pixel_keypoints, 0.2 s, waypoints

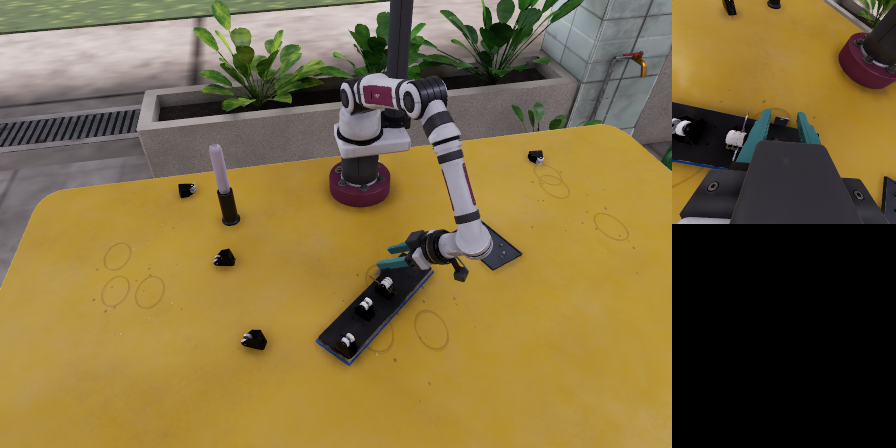R 117 74 1089, -57 18 81, 55 -64 53, 38. Camera 860, -2 -73 -68

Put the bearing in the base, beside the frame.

R583525497546563501553531499
